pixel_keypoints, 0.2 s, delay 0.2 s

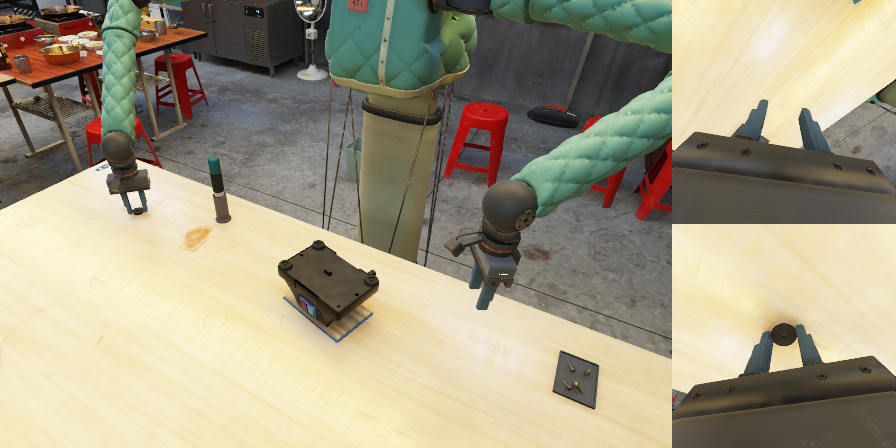R -613 -48 1347, -1 80 60, -95 17 -25, 34. L 279 135 851, -5 79 61, -1 -61 79, 44. Camera 797, 2 -80 -60

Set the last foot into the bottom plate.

R289417489308467489293471490 L636522492608562503607602503
